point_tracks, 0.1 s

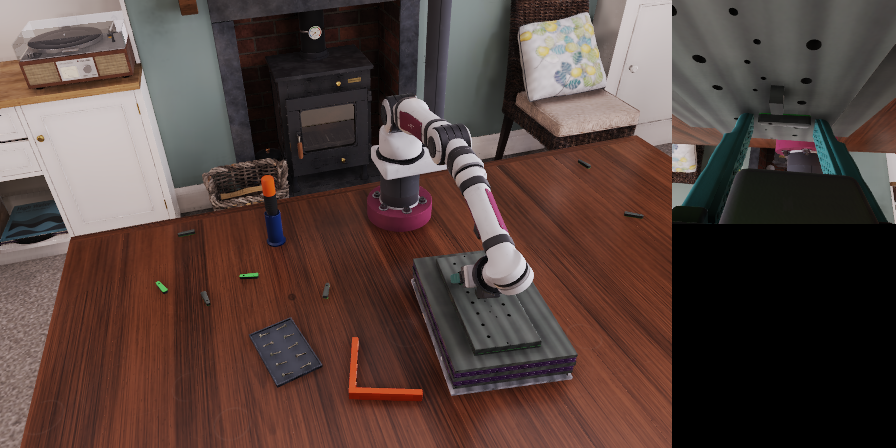R 270 108 1094, -1 13 99, -100 8 -2, 51. Camera 1604, -5 -81 -59
0: (486.0, 274.0, 0.975)
1: (486.5, 275.1, 1.095)
2: (451.5, 277.9, 1.093)

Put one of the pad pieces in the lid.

0: (486.3, 271.0, 0.971)
1: (486.8, 272.5, 1.091)
2: (451.8, 275.5, 1.090)
